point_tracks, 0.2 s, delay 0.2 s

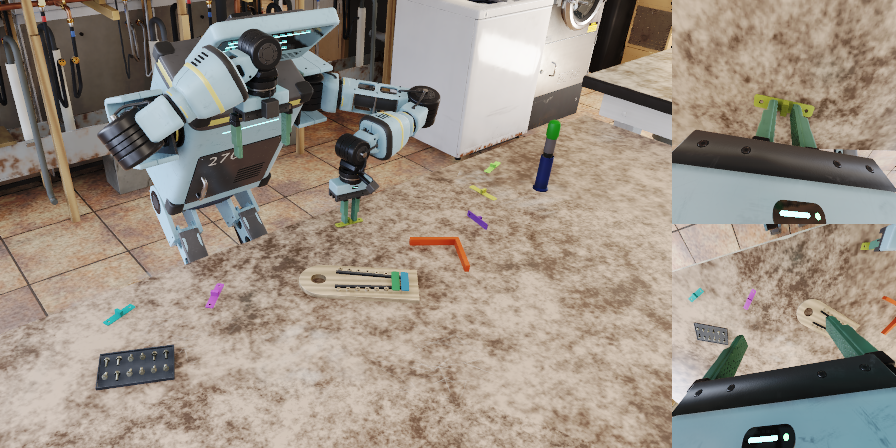R -160 -172 1355, -3 85 52, 78 -30 54, 110. L 37 -19 1741, -3 85 53, -89 22 -40, 20. Base. Camera 915, 3 -85 -53
0: (259.9, 90.9, 1.292)
1: (235.6, 151.2, 1.319)
2: (286.3, 137.3, 1.390)
10: (350.2, 178.1, 1.677)
11: (342.1, 217.8, 1.733)
12: (354.5, 214.7, 1.749)
base: (0.000, 0.000, 0.000)

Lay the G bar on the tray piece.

10: (350.2, 178.1, 1.678)
11: (345.2, 217.0, 1.737)
12: (351.5, 215.5, 1.745)
